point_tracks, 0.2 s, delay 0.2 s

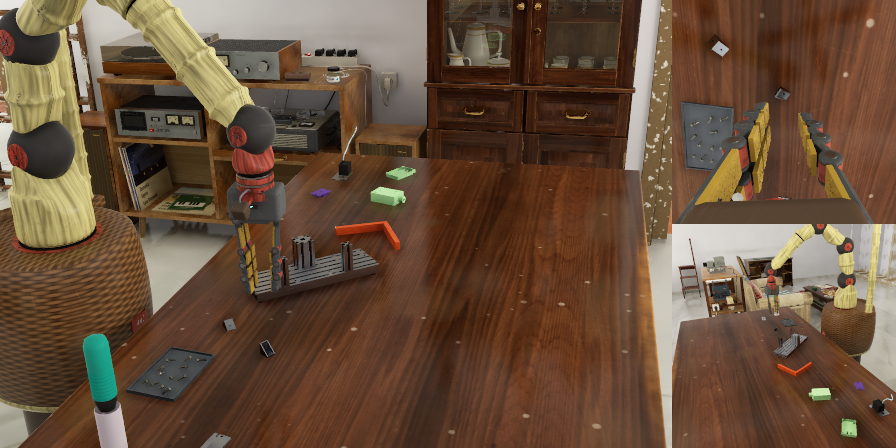R -131 98 1450, 3 92 40, 98 4 -19, 31. Base. Camera 809, -4 -92 -39
0: (257.1, 216.2, 1.403)
1: (248.4, 277.0, 1.455)
2: (275.6, 278.6, 1.445)
base: (0.000, 0.000, 0.000)

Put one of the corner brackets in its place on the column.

0: (259.7, 234.3, 1.412)
1: (251.2, 297.6, 1.452)
2: (278.1, 292.1, 1.467)
